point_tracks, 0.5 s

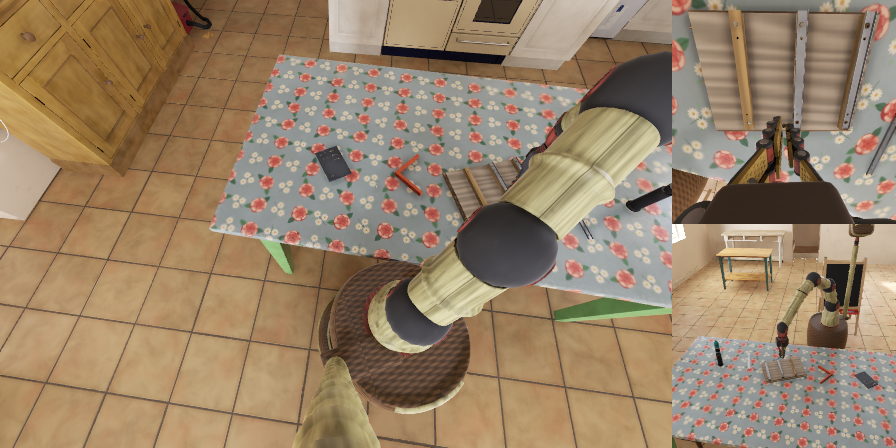R 611 -108 888, 4 50 86, 96 -25 10, 5. Base. Camera 1623, 0 -40 -91
0: (536.6, 167.1, 0.784)
1: (511.2, 192.2, 0.886)
2: (517.8, 190.5, 0.889)
base: (0.000, 0.000, 0.000)

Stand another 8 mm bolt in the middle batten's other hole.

0: (545.0, 178.6, 0.797)
1: (516.9, 198.5, 0.906)
2: (522.9, 197.2, 0.907)
